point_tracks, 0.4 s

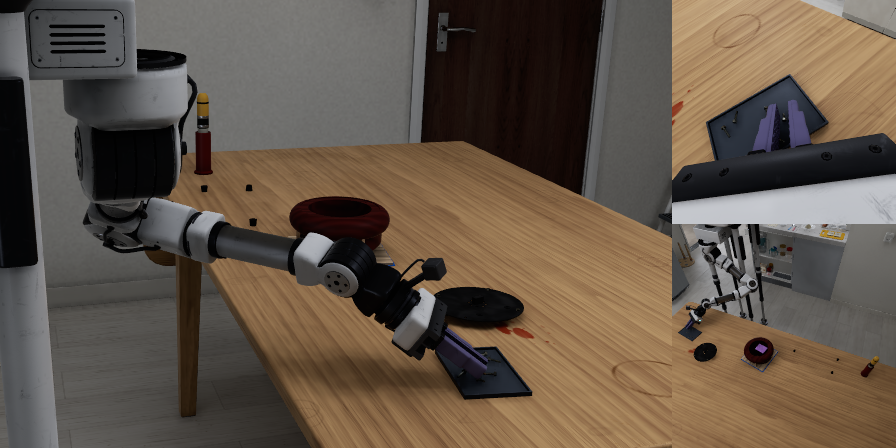R 194 194 1293, 80 60 1, -20 29 -94, 12. Base. Camera 1347, 3 -96 -29
0: (406.0, 311.3, 1.292)
1: (476.1, 358.6, 1.308)
2: (474.7, 368.7, 1.278)
base: (0.000, 0.000, 0.000)

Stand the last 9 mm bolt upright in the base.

0: (406.4, 313.2, 1.295)
1: (476.3, 360.5, 1.311)
2: (474.9, 370.4, 1.282)
